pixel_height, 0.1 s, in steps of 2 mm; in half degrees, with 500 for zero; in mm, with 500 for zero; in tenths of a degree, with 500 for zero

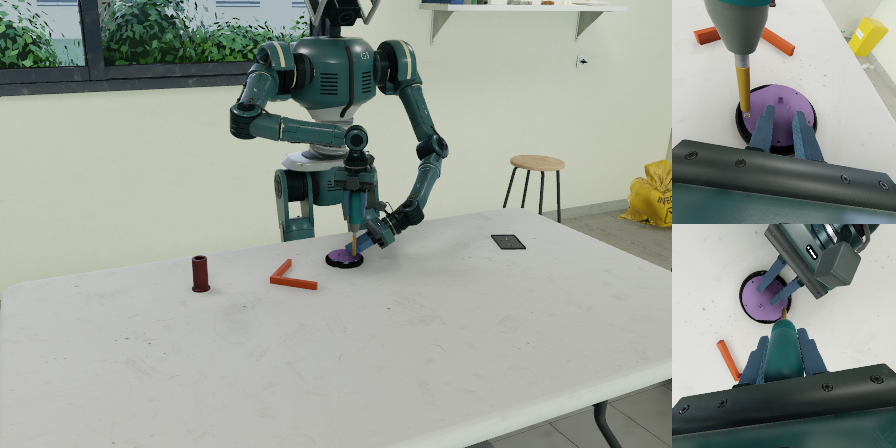R 60 567 1670, 0 100 0, 97 -1 -25, 33. L 54 698 1714, -85 47 -24, -27 0 96, 23. Base. Camera 1491, 0 34 94, 100 -1 0

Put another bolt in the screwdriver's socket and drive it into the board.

R354207467500500500482 L352245401500500499500 B500500500
